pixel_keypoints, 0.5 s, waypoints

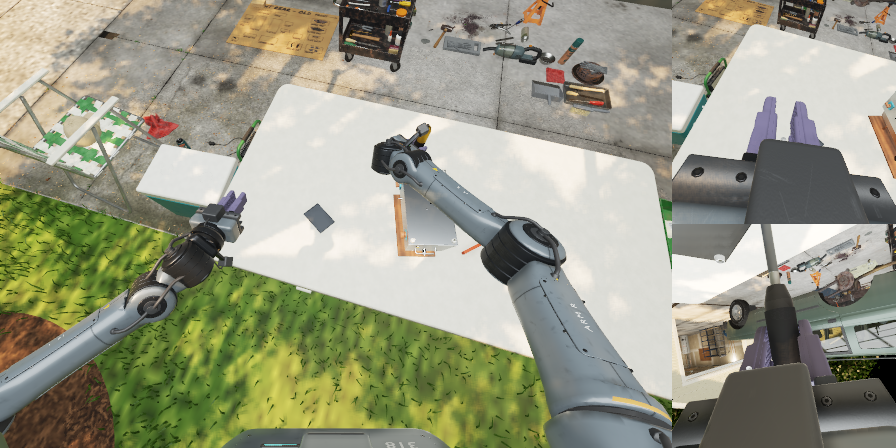R 256 -242 803, 61 -35 71, -69 -68 26, 30. L -247 -64 638, 17 -68 72, 98 17 -6, 18. Base. Head 0 69. Camera 1758, 0 -36 -93

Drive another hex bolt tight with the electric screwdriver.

R563395508582388512577383502 L376511502 E500500
